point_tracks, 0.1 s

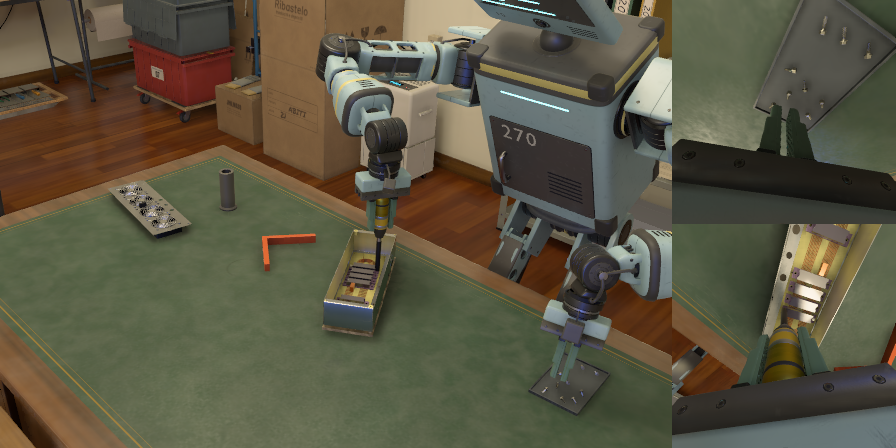R 98 -2 1619, -3 87 49, -95 12 -27, 33. L 411 271 1342, -20 94 28, 89 30 -35, 8. Base. Camera 918, 2 -88 -48
0: (382.5, 173.0, 1.560)
1: (390.6, 220.8, 1.626)
2: (368.1, 223.7, 1.611)
10: (578.6, 311.7, 1.308)
11: (566.8, 373.7, 1.337)
12: (551.6, 368.0, 1.347)
base: (0.000, 0.000, 0.000)

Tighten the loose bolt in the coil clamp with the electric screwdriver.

0: (382.3, 172.8, 1.560)
1: (383.6, 221.5, 1.621)
2: (375.0, 222.7, 1.616)
10: (578.5, 312.1, 1.308)
11: (569.5, 375.1, 1.335)
12: (548.8, 367.4, 1.348)
